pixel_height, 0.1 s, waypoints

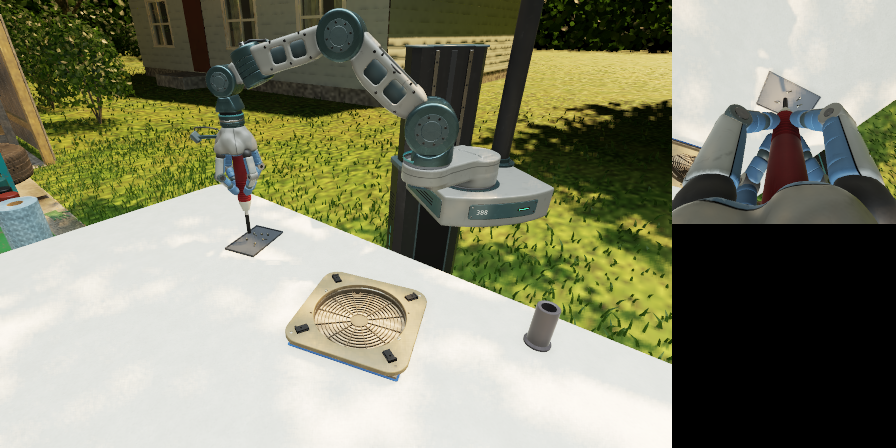R -249 353 883, 3 100 -3, 69 0 72, 27, tips 0 -21 156, 24 0 156, 0 25 156, -23 0 157. Base. Camera 523, 0 47 88, 100 0 0

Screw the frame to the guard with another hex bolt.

R240190156500504501485t501522487i460499472m504463476r537500475 B500500500
